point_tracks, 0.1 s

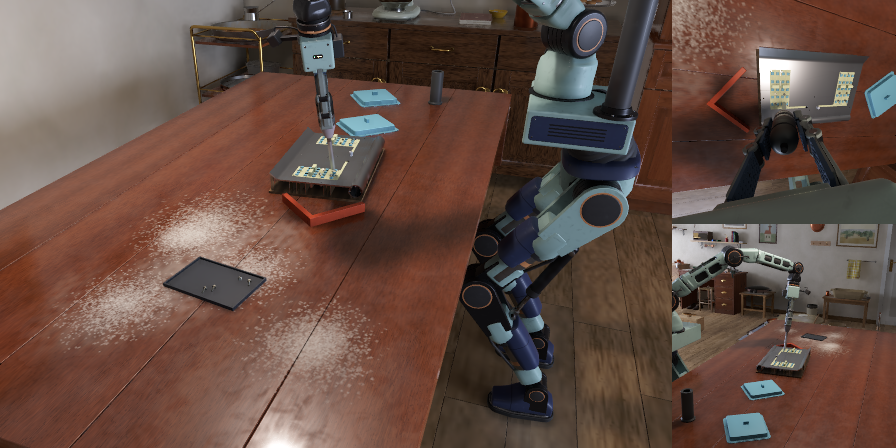R -23 -233 1161, 10 72 68, -7 -68 73, 36. Base. Camera 554, 0 -87 -49
0: (317.6, 59.8, 1.079)
1: (325.1, 119.7, 1.140)
2: (323.6, 105.6, 1.181)
base: (0.000, 0.000, 0.000)

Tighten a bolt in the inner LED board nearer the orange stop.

0: (316.5, 59.3, 1.078)
1: (324.0, 114.6, 1.153)
2: (323.4, 109.5, 1.168)
